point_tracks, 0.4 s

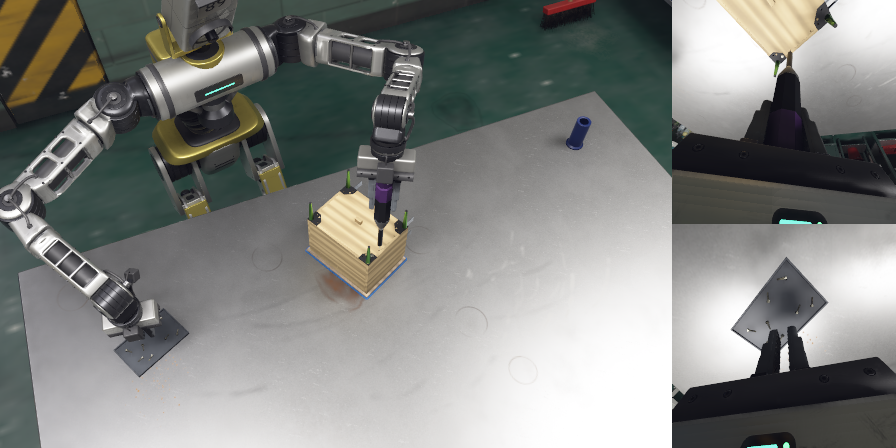R -425 243 1431, 5 46 88, 97 -22 6, 11. L 96 -43 1313, -2 79 61, 99 9 -8, 34. Base. Camera 2148, -1 -57 -82
0: (126.9, 313.4, 1.325)
1: (138.2, 333.2, 1.430)
2: (152.1, 330.0, 1.432)
10: (386.2, 151.9, 1.239)
11: (395.0, 203.3, 1.310)
12: (368.9, 201.0, 1.315)
base: (0.000, 0.000, 0.000)

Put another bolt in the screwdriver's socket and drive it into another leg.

0: (122.7, 317.7, 1.346)
1: (130.6, 343.1, 1.442)
2: (144.6, 339.2, 1.447)
10: (386.0, 151.2, 1.238)
11: (392.5, 202.5, 1.310)
12: (371.2, 200.6, 1.313)
